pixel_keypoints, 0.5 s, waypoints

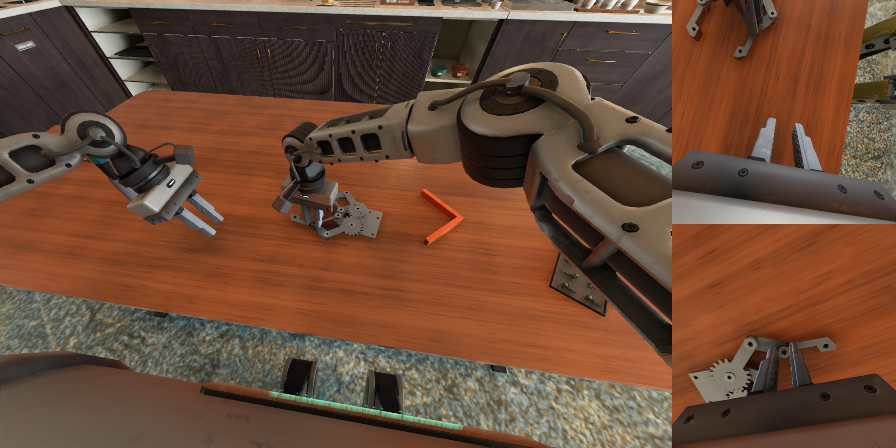R -55 -9 554, 0 62 79, -95 -25 19, 16. L -255 0 460, 42 60 68, -14 78 -61, 24. Base. Head 8 52. Camera 1226, 0 -61 -79

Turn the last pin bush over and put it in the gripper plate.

R472439503481496505473493500 B500500500 E500500
